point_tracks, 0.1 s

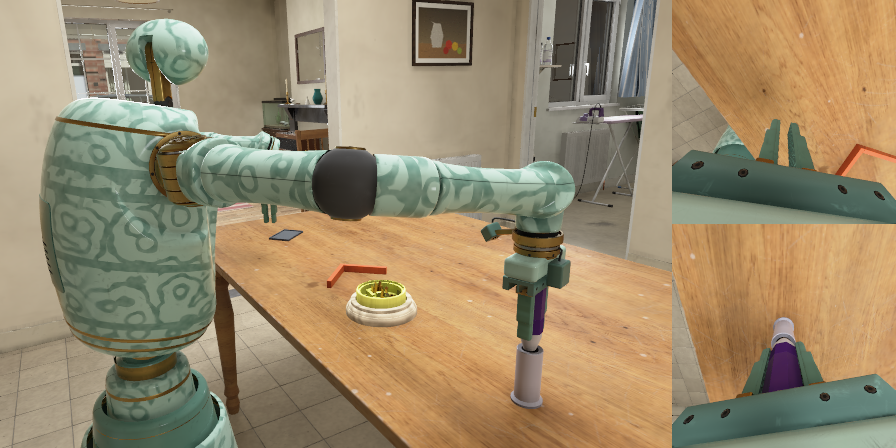R 299 157 751, 4 97 26, 70 -21 68, 32. L -195 -16 1448, 4 96 26, 99 1 -17, 13. Base. Camera 486, -4 -96 -26
0: (535.2, 250.9, 0.720)
1: (522.4, 331.4, 0.733)
2: (537.2, 319.4, 0.769)
10: (266.2, 177.5, 1.416)
11: (274.5, 217.6, 1.445)
12: (263.9, 217.6, 1.451)
base: (0.000, 0.000, 0.000)

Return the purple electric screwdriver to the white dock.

0: (535.0, 255.1, 0.722)
1: (523.8, 334.1, 0.738)
2: (535.8, 324.3, 0.767)
10: (266.1, 177.5, 1.416)
11: (274.4, 217.6, 1.445)
12: (263.8, 217.6, 1.451)
